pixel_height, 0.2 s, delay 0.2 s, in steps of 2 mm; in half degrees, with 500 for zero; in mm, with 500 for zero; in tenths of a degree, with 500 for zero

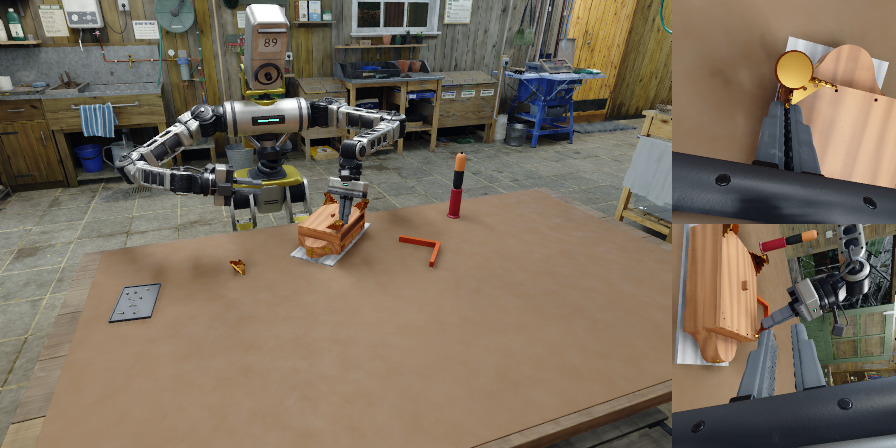R -232 434 1144, 94 17 28, 17 -98 5, 15. L 20 534 1128, -14 94 -31, -91 1 42, 3. Base. Camera 1407, 0 44 90, 100 0 0

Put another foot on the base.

R257186487 L343220436499501500497 B500500500
